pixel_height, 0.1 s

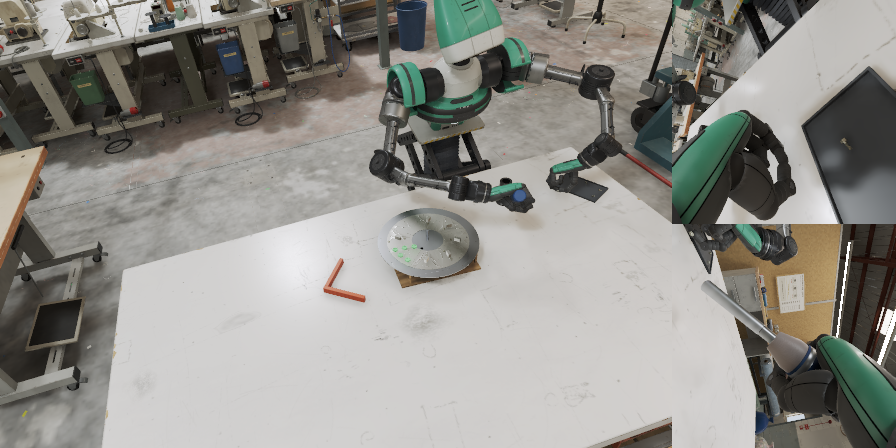R 451 922 1019, 60 56 -57, 80 -45 40, 0, tips 35 64 103, 20 37 69, 5 36 69, -9 32 64, -22 30 62. L 627 1052 1257, -21 93 -29, 77 -3 -64, 0, tips 18 -39 106, 19 -52 108, 7 -45 63, -10 -43 56, -22 -42 51. Base. Camera 1064, -8 66 75, 99 13 0

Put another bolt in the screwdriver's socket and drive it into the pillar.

R545213122507497497500t499502499i501507487m500507489r498510490l500509487 L553193014495485504500t500495498i501506496m500500500r500500500l501501501 B500500500
